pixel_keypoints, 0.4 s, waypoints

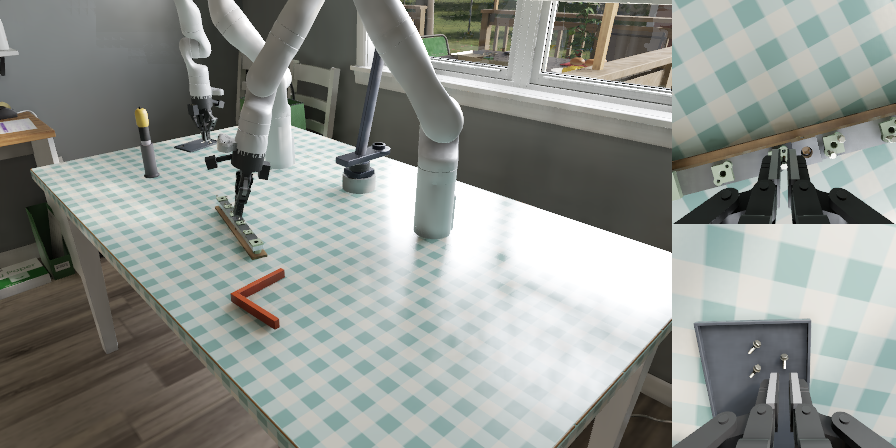R -489 -338 1906, 1 90 44, 80 26 -54, 8. L -235 -44 1232, -24 89 38, -21 -43 88, 5. Camera 1339, -1 -90 -44

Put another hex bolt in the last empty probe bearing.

R367323504367369505374372502 L410407501401474499401479504
